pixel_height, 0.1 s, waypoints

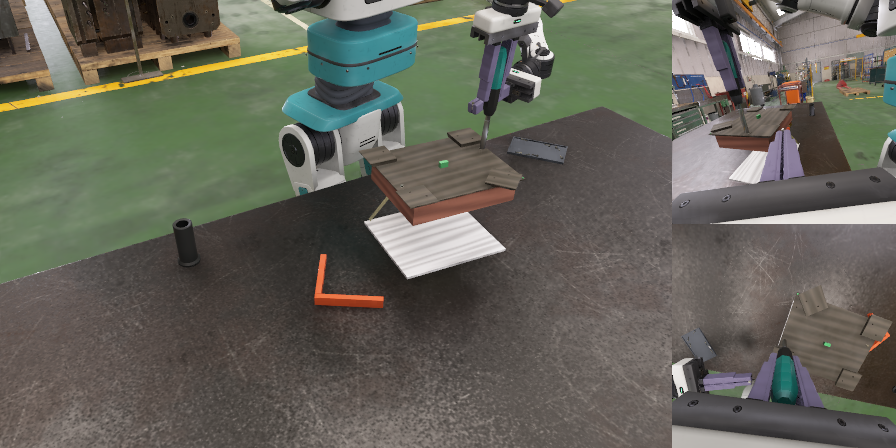R 308 487 1108, -4 100 7, -84 0 -55, 27. L 319 588 1253, -74 14 -66, -67 0 74, 2. Base. Camera 802, 0 59 81, 100 0 0

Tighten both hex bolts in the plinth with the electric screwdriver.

R490090315499539500473 L474106214501500500498 B500500500
